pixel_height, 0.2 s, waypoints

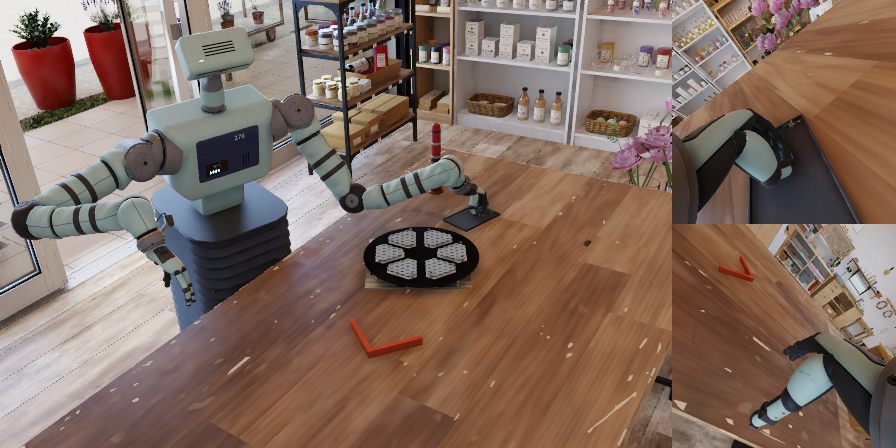R -416 859 1293, 1 100 0, 71 -1 -71, 81, tips 13 -11 103, 18 87 105, 3 89 105. L 369 1008 1835, 17 97 -20, -68 -4 -73, 0, tips 15 -34 89, 16 -45 90, 5 -37 56. Base. Camera 1007, -3 48 88, 100 7 0

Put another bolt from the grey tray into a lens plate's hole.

R178291149t500500500i500501499m500500500 L480215000500500500500t500499499i500502500m500500500 B500500500
